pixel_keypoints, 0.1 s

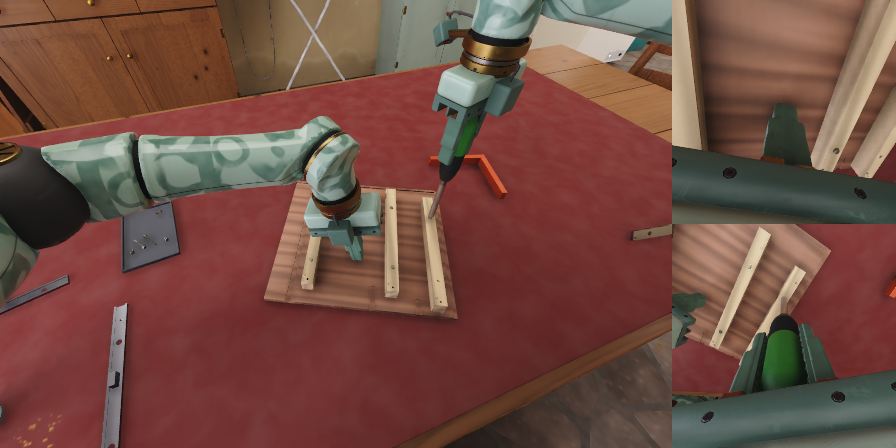R 179 -111 437, 0 65 76, 79 -46 39, 30. L 37 50 513, 25 65 71, 95 -4 -30, 0. Base. Head -8 50. Camera 1207, 0 -64 -77

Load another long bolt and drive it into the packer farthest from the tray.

R656235452613379467630364459 L503470503524541502513541502 E501500
